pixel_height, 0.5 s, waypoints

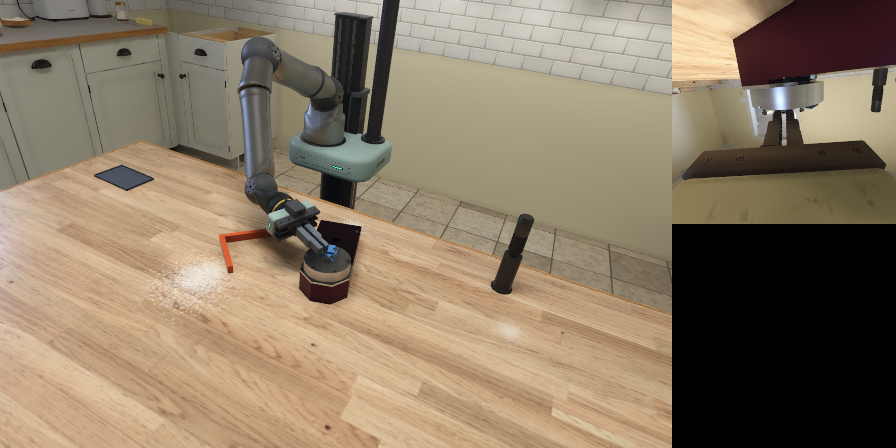R 9 518 731, 66 18 -73, 74 -1 67, 6. Base. Camera 617, 4 53 85, 100 -8 0

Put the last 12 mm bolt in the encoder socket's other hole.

R319247098500500500494 B500500500
